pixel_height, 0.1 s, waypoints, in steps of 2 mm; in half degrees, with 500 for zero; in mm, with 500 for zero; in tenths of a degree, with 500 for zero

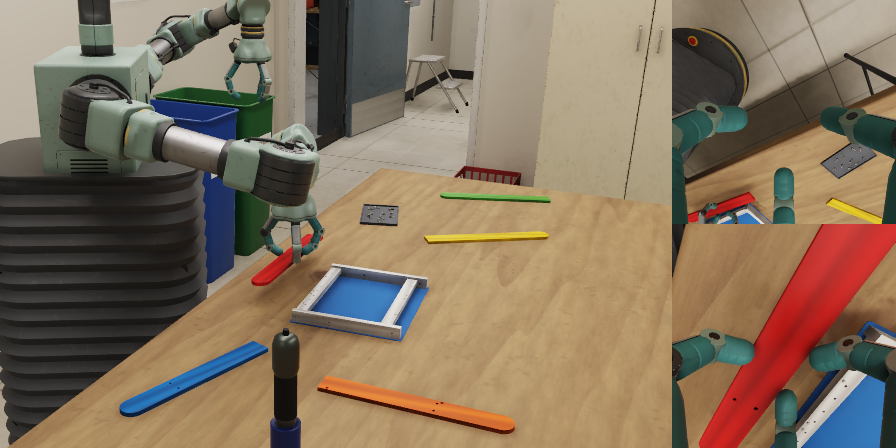R -73 614 1498, 0 100 0, 93 0 -38, 44, tips 0 -33 134, 23 16 132, -24 16 132. L -206 371 2000, 0 100 0, 35 0 94, 64, tips 0 40 142, 35 -20 142, -35 -20 142. Base. Camera 1421, 1 34 94, 100 -2 0

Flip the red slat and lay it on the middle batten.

R295255408500512500486t500506498i498497499m502497499 L252096524500500500499t500500500i500500500m500500499
